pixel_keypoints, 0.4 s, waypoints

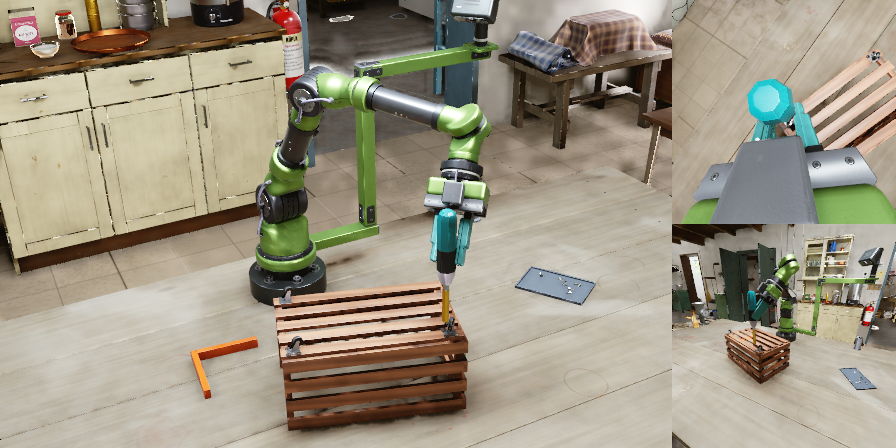R 180 52 1360, -17 98 -13, -94 -12 33, 29. Camera 981, -4 -89 -46

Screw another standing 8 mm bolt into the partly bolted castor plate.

R621452504617560507604558500
